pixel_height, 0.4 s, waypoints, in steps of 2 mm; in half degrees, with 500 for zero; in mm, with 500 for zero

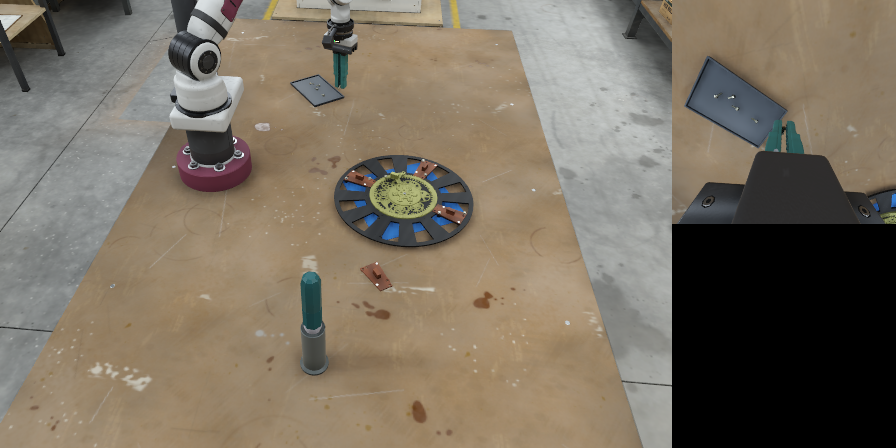R 15 751 1350, 1 100 -2, 88 -2 -47, 6. Camera 1563, 0 69 72, 100 0 0

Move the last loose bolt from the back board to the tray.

R327082395502484501497
